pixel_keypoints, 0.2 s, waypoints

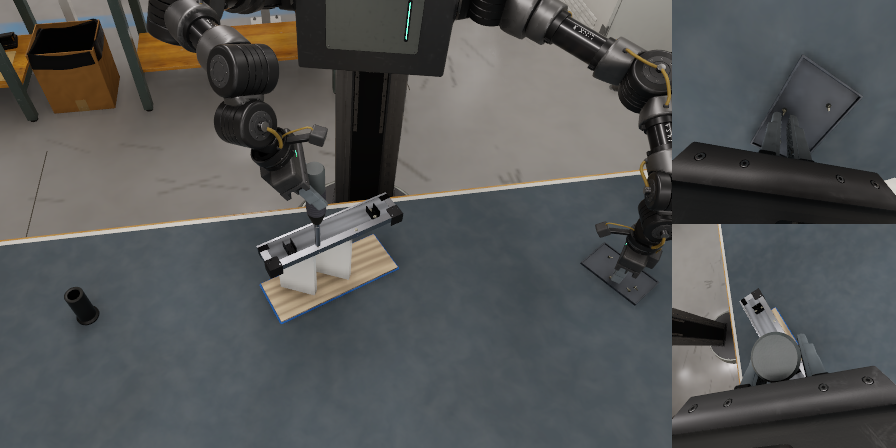R -33 -55 998, 50 47 72, 16 77 -61, 37. L 650 117 1280, 0 62 78, 55 -65 52, 10. Base. Camera 1099, 1 -62 -78

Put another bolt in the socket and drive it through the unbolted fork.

R444398502480439499483468505 L801530502781567503777584501 B500500500
